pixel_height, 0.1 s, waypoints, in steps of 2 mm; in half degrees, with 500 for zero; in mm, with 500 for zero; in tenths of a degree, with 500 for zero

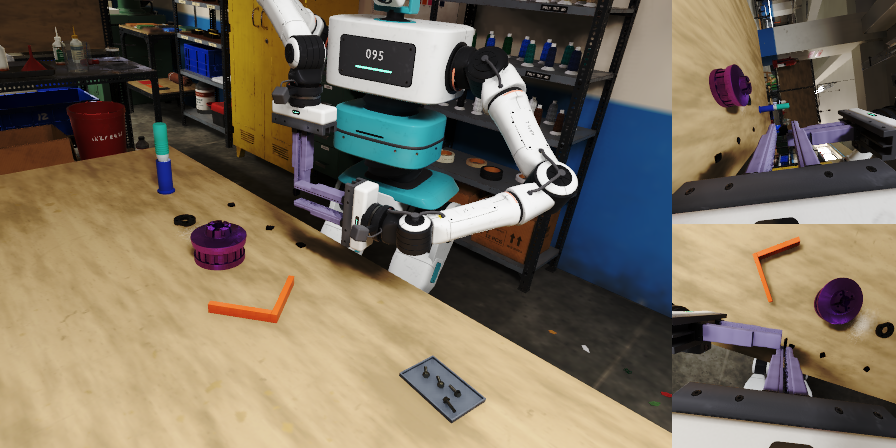R -47 394 954, 0 100 0, -81 1 58, 4. L -45 408 922, -81 0 58, 0 -100 0, 28. Base. Camera 1337, 3 46 89, 100 -6 0

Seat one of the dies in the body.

R300181471500500500496 L308197464500500500504 B500500500
